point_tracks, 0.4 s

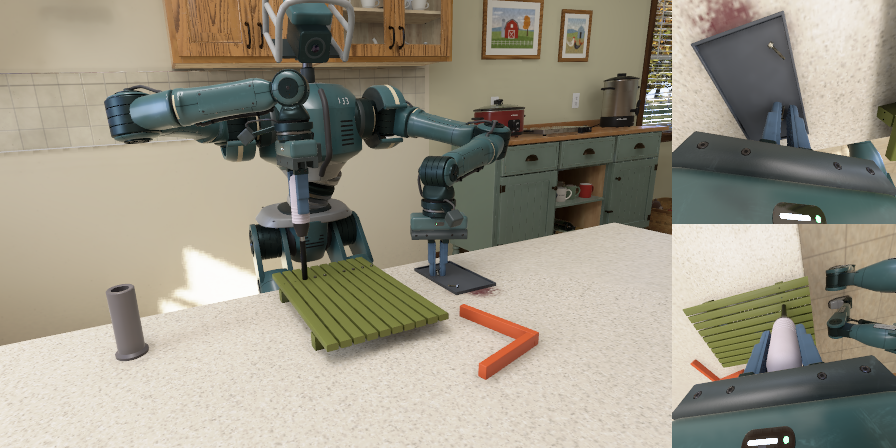R -68 -35 783, 5 97 25, -37 -21 90, 33. L 216 97 890, 5 97 25, -99 2 12, 10. Base. Camera 343, -5 -97 -25
0: (293.7, 139.3, 0.753)
1: (303.0, 207.0, 0.759)
2: (294.6, 202.1, 0.807)
10: (437.2, 213.6, 0.859)
11: (429.4, 268.5, 0.891)
12: (443.6, 268.4, 0.888)
base: (0.000, 0.000, 0.000)

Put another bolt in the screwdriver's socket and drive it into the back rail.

0: (293.8, 141.9, 0.754)
1: (300.5, 207.8, 0.775)
2: (297.3, 205.9, 0.793)
10: (437.6, 213.7, 0.858)
11: (431.6, 268.6, 0.890)
12: (442.0, 268.5, 0.887)
